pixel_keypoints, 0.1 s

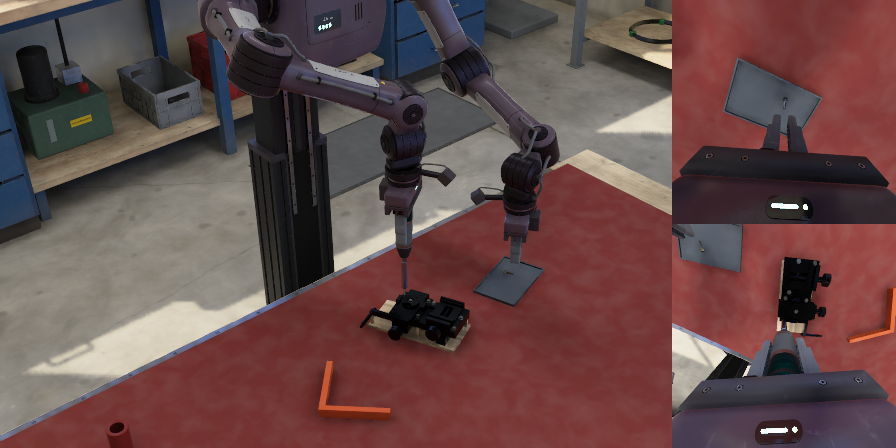R 135 17 1859, 5 83 55, -31 54 -78, 34. L 387 67 2028, 5 83 56, 26 -55 79, 10. Base. Camera 1263, -5 -83 -56

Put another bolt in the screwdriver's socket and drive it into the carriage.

R566436502568509494565517509 L680475500678538501676552499 B500500500
